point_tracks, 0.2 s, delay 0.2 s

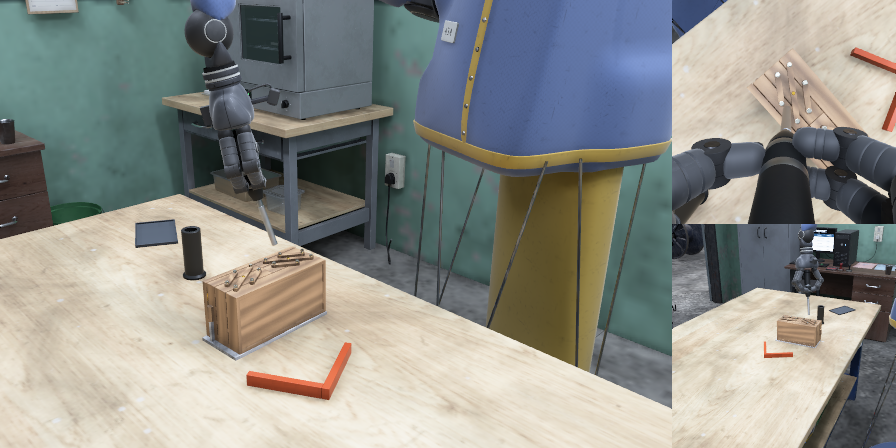R -142 -65 1114, 23 92 33, 3 33 -94, 15, tips 0 -23 159, 15 15 158, -15 14 160. Base. Camera 593, 0 -93 -37
0: (233.6, 118.4, 1.075)
1: (254.1, 182.9, 1.131)
2: (252.1, 188.5, 1.098)
3: (0.000, -0.023, 0.159)
4: (0.015, 0.015, 0.158)
5: (-0.015, 0.014, 0.160)
base: (0.000, 0.000, 0.000)

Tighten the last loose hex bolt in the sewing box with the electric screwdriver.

0: (244.5, 116.4, 1.078)
1: (259.0, 183.4, 1.125)
2: (261.3, 185.7, 1.106)
3: (0.000, -0.012, 0.154)
4: (0.015, 0.008, 0.155)
5: (-0.015, 0.004, 0.154)
